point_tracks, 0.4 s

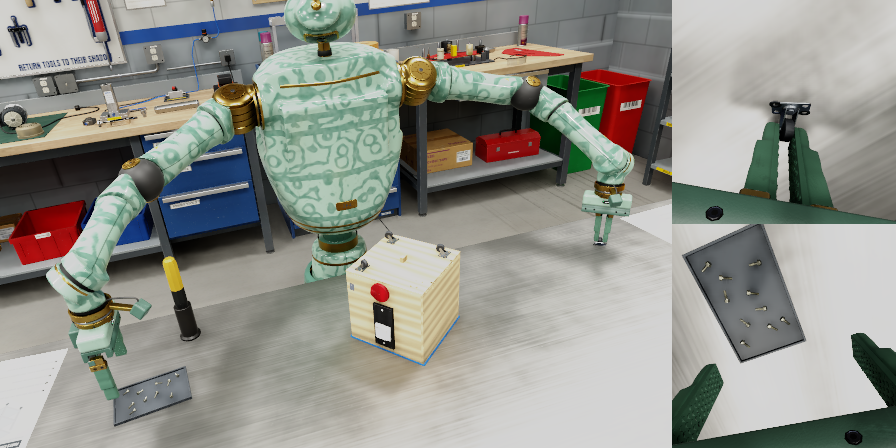R -408 271 897, 9 88 46, 26 43 -87, 105. L 719 34 1311, 5 93 37, -86 -14 49, 10. Base. Camera 730, -9 -88 -46
0: (94.6, 317.7, 0.842)
1: (119.2, 346.9, 0.951)
2: (110.2, 393.5, 0.843)
10: (606.8, 193.7, 1.267)
11: (593.9, 234.9, 1.318)
12: (606.3, 236.6, 1.304)
base: (0.000, 0.000, 0.000)

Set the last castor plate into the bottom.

0: (94.5, 318.0, 0.842)
1: (119.2, 347.1, 0.951)
2: (110.1, 393.8, 0.843)
10: (602.2, 206.9, 1.220)
11: (596.6, 234.1, 1.311)
12: (604.6, 236.1, 1.299)
